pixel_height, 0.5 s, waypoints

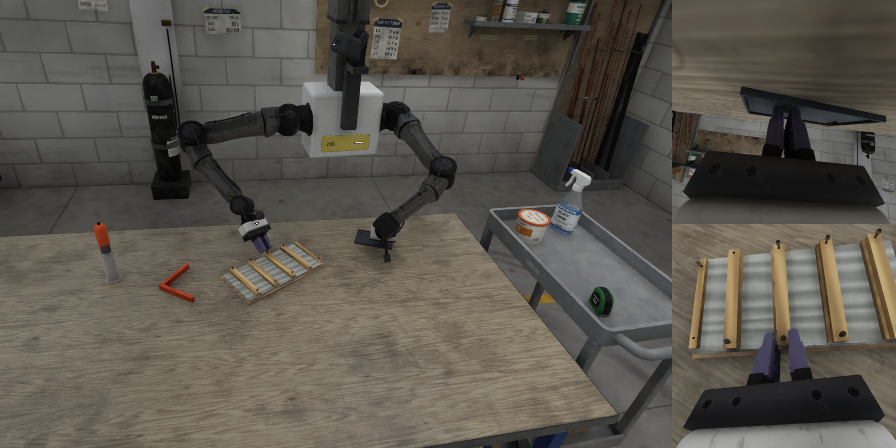R -195 924 1256, 53 64 -56, -68 -8 -73, 14. L 240 945 1386, 6 76 65, -100 0 9, 6. Base. Camera 969, 4 54 84, 100 -6 0

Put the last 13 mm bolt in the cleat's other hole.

R264247046500500500500 L371233048483513510494 B500500500
